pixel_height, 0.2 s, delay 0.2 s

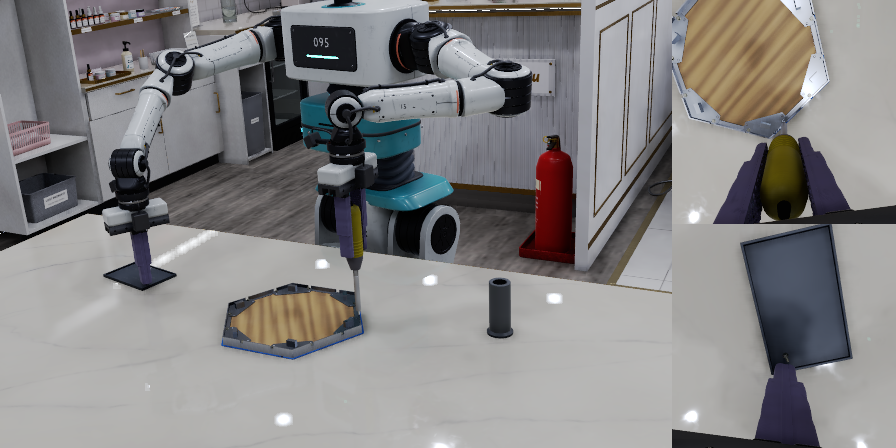R -468 694 1684, 0 100 0, 88 0 48, 0. L -8 562 1445, 0 100 0, 56 0 83, 34. Base. Camera 721, -2 34 94, 100 7 0

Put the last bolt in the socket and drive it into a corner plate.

R144279021500500500501 L353245160500500500490 B500500500
